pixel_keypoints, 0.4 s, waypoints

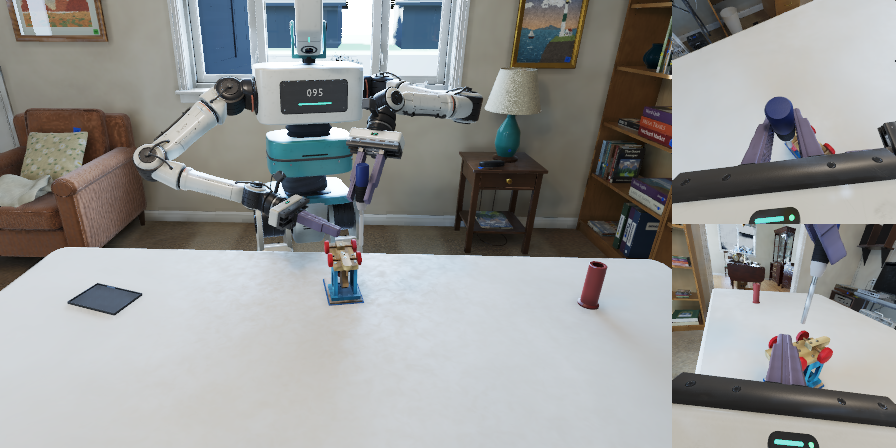R -3 18 1192, 87 37 -32, -45 36 -82, 0. L 54 -64 1052, -29 91 -28, -91 -17 37, 30. Base. Camera 642, 0 -91 -40

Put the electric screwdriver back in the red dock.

R443476486486497490479504480 L568389491557459485566461498 B500500500
